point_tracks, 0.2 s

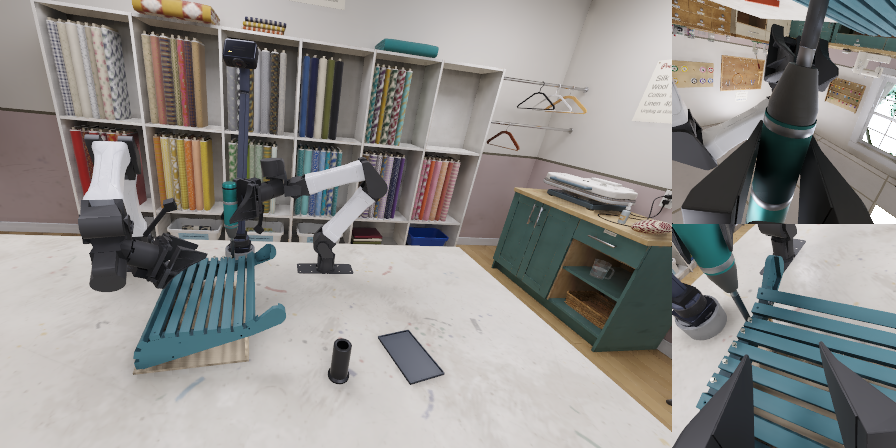R -349 66 763, 61 33 73, 67 29 -69, 62. L -303 -15 853, -61 33 -72, 80 29 -53, 38. Camera 556, 11 -92 -37
0: (146.6, 235.1, 0.676)
1: (191.3, 243.8, 0.791)
2: (202.8, 255.1, 0.735)
10: (261.1, 205.2, 0.939)
11: (234.1, 220.5, 0.837)
12: (221.8, 214.7, 0.868)

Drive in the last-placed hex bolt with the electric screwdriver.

10: (261.1, 205.2, 0.939)
11: (233.0, 220.0, 0.840)
12: (222.8, 215.2, 0.865)
